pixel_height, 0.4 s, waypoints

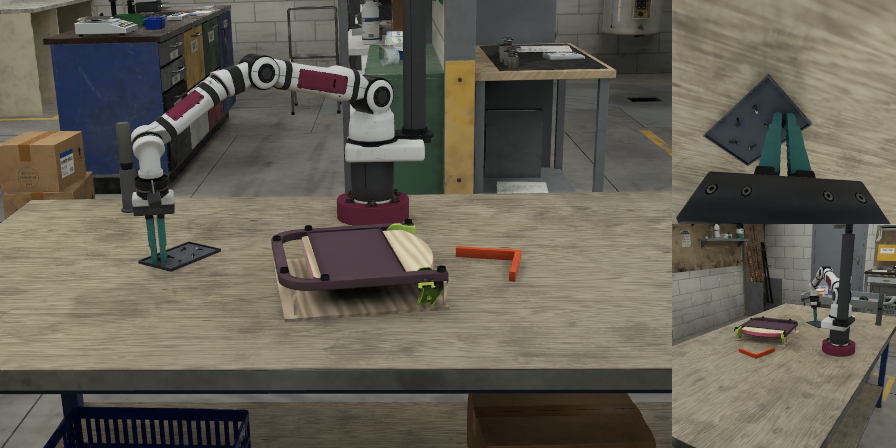R -384 619 1817, -1 100 9, -99 0 -14, 6. Camera 635, -1 29 96, 100 3 0

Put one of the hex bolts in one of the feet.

R158251025500500500494
